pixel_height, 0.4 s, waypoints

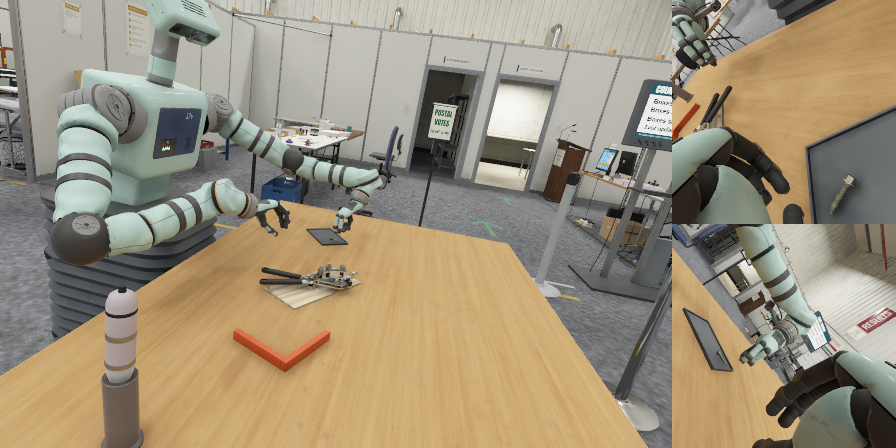R -106 340 967, 48 83 27, 53 -52 67, 19, tips 13 23 104, 20 55 106, 5 56 105. L 77 411 1198, 0 100 -1, 61 0 80, 5, tips 15 -27 91, 15 -51 92, 5 -37 63. Base. Camera 449, 4 30 95, 99 -14 0

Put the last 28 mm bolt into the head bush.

R278227110500500500499t500500500 L336242000500480500501t500500500i500500500m500500500 B500500500
